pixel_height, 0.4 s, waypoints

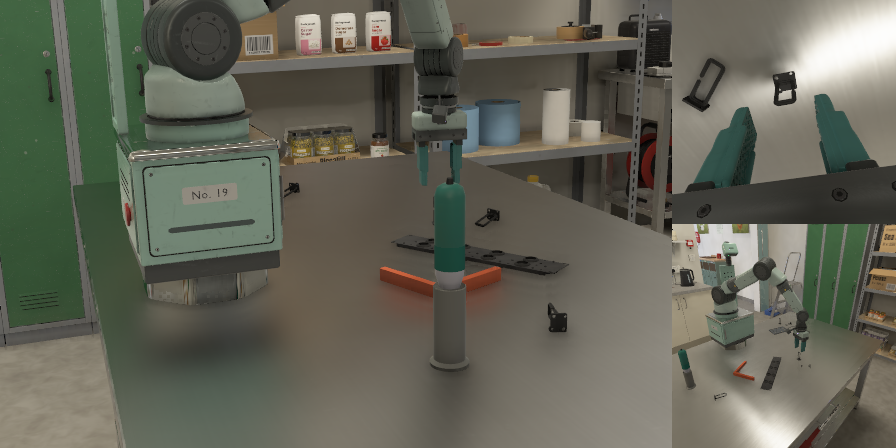R 183 359 1645, 1 100 0, -100 1 -9, 50. Camera 449, -1 26 97, 100 3 0

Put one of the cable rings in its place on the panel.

R437199047
